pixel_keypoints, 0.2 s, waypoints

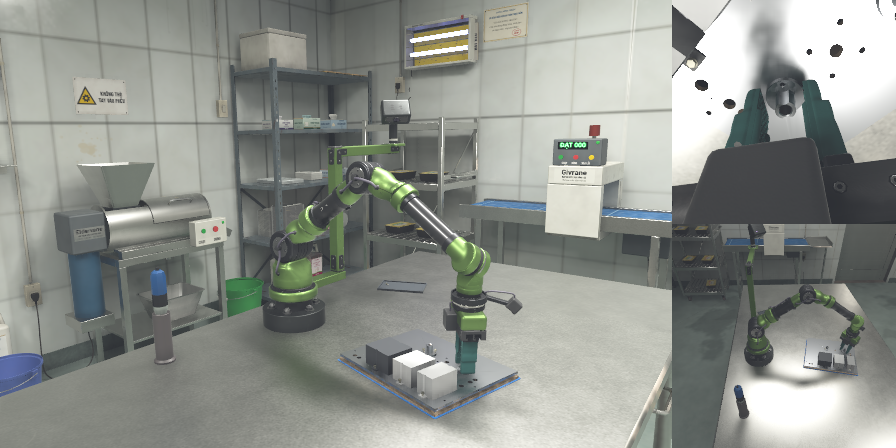R 263 282 1025, 2 97 25, -1 -25 97, 30. Camera 1259, -2 -98 -18

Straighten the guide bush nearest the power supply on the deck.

R630623500628708514626700486
